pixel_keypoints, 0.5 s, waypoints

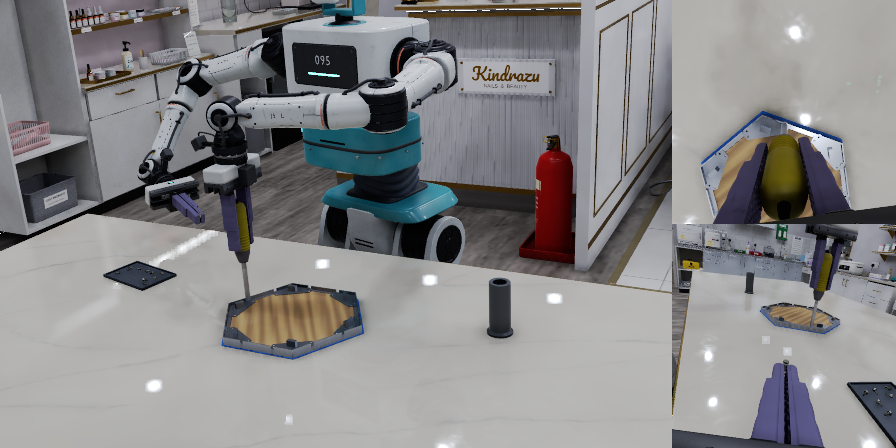R -333 -16 2024, 58 45 -68, -81 25 -53, 2. L -190 34 1670, 7 94 33, 48 -33 81, 34. Base. Camera 721, -7 -94 -34

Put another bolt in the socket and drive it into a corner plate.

R340458500365487499359489501 L398447502411526500399537505
